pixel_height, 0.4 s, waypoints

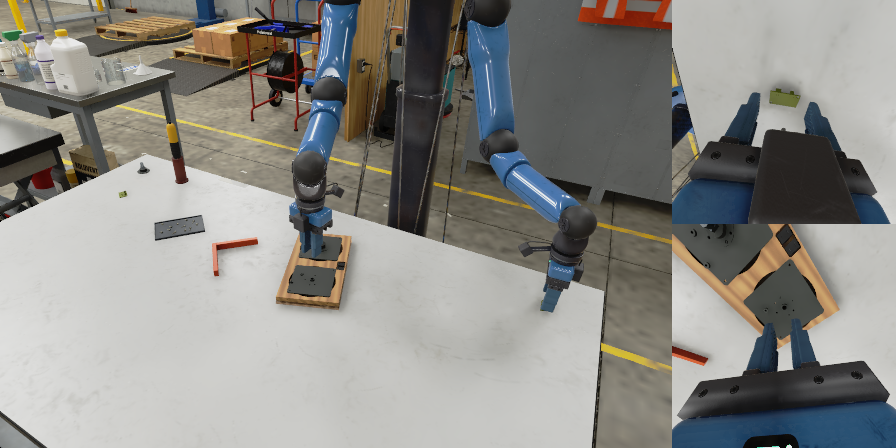R -57 664 890, -1 100 0, 81 1 -59, 21. L 532 758 820, 0 100 1, -43 1 -90, 60. Base. Camera 791, 0 55 83, 100 -1 0

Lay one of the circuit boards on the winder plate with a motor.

R310248127 L547299024500500500494 B500500500
